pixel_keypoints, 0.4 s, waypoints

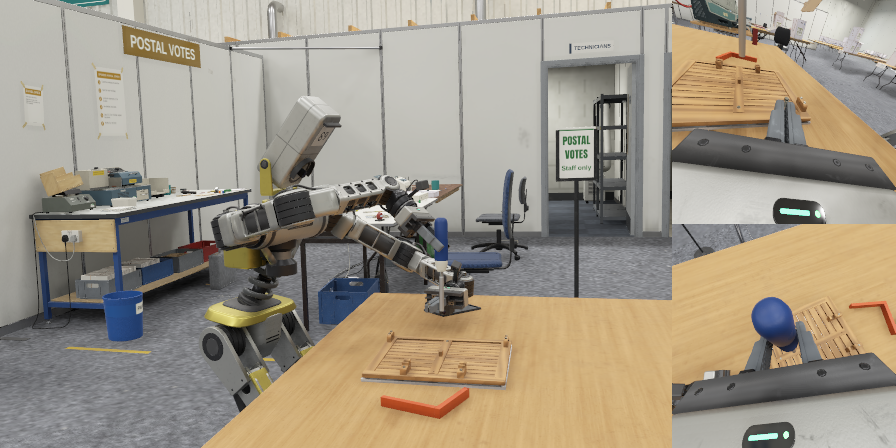R 258 53 1731, 63 67 -38, -51 -1 -86, 33. L 251 223 1873, -56 21 -80, -82 -3 57, 2. Base. Camera 529, -4 -99 -12

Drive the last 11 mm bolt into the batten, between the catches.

R559470535594516546590519550 L612604500588623501598624499
